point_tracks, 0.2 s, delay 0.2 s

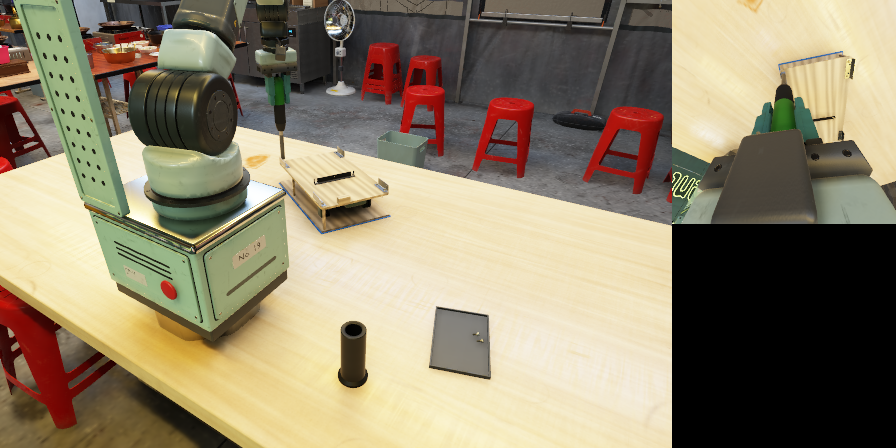R -151 -331 1193, 0 85 53, 91 -22 36, 30. Camera 579, -1 -86 -51
0: (274.7, 50.2, 1.129)
1: (268.7, 99.1, 1.184)
2: (286.8, 96.7, 1.202)

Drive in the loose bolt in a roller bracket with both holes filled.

0: (274.8, 55.3, 1.135)
1: (274.2, 102.9, 1.196)
2: (281.4, 102.0, 1.203)
